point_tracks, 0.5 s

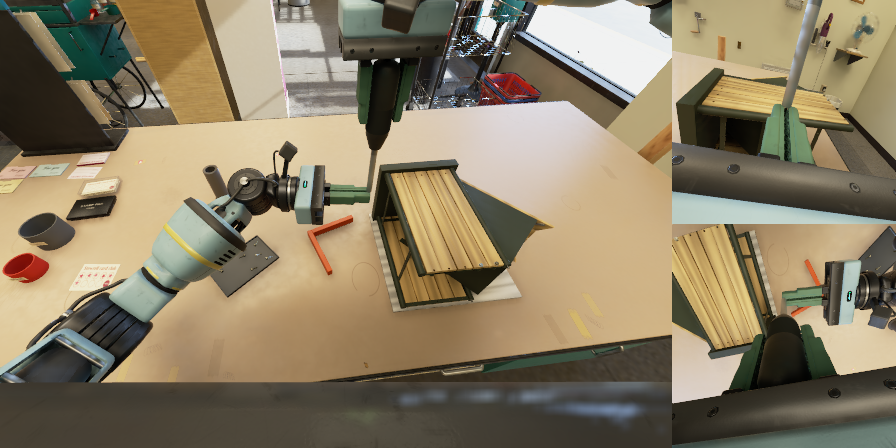R 60 -154 355, 0 61 80, -99 9 -7, 36. L 51 -54 484, 100 2 -1, -2 79 -62, 3. Base. Head 0 52. Camera 569, 0 -62 -79
0: (395.1, -3.2, 0.260)
1: (398.8, 109.5, 0.357)
2: (358.8, 111.9, 0.353)
10: (298.1, 192.7, 0.484)
11: (362.6, 198.5, 0.476)
12: (362.1, 189.7, 0.491)
base: (0.000, 0.000, 0.000)
head: (-0.001, 0.908)

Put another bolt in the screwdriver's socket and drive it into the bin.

0: (394.8, 0.5, 0.262)
1: (395.0, 111.7, 0.359)
2: (362.3, 113.6, 0.356)
10: (298.2, 194.0, 0.486)
11: (362.5, 199.7, 0.478)
12: (361.9, 190.1, 0.493)
